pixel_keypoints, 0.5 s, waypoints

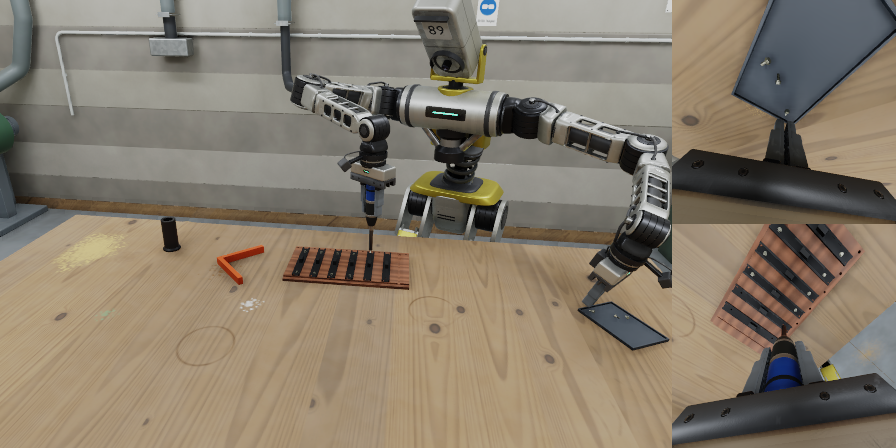R 92 -38 1268, 0 91 41, -70 -29 65, 32. L 562 167 1093, -22 75 62, -77 26 -59, 3. Base. Camera 623, 1 -91 -40

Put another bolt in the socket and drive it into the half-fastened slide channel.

R536413501541484504529477499 L781560504747621502754613505 B500500500
